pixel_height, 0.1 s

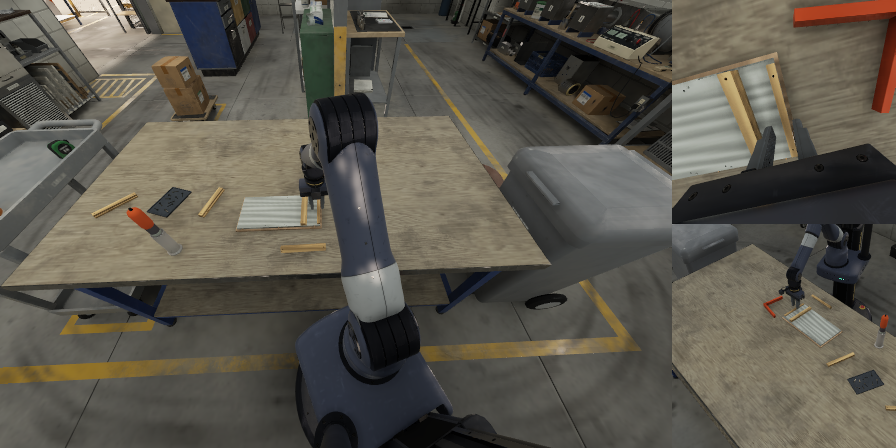R -71 639 574, -1 100 0, 99 1 10, 27. Base. Camera 688, 0 80 60, 100 0 0

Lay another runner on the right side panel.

R314207061500478500504 B500500500
